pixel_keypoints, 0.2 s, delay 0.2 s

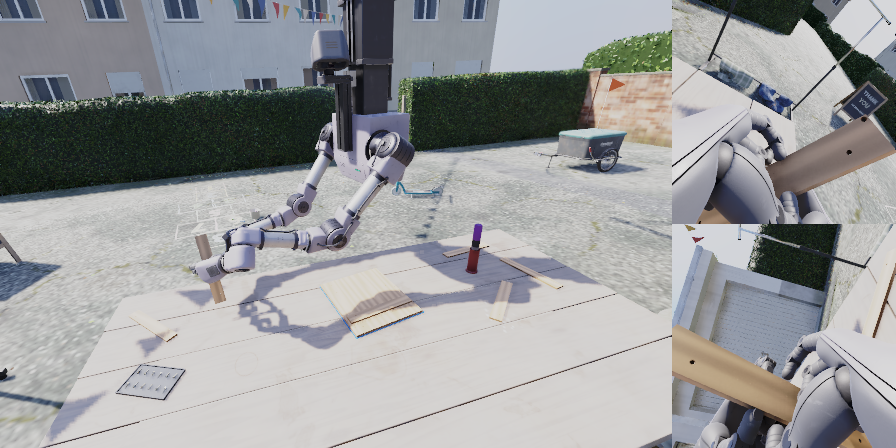R -431 154 1048, 33 5 -94, -86 42 -28, 30, tips 15 16 109, 24 78 110, 5 44 74, -11 40 66, -27 38 59. L -441 132 1058, -34 -2 94, 85 -43 30, 19, tips 15 -24 109, 23 -70 109, 5 -45 63, -12 -43 55, -28 -40 51. Base. Camera 734, -5 -91 -41

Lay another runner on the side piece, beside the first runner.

R376556499381561498368569501t500504500i499495500m500500500r500500500l500500500 L371563500376552498370557502t502486494i499515494m500500500r500501501l500500500 B500500500
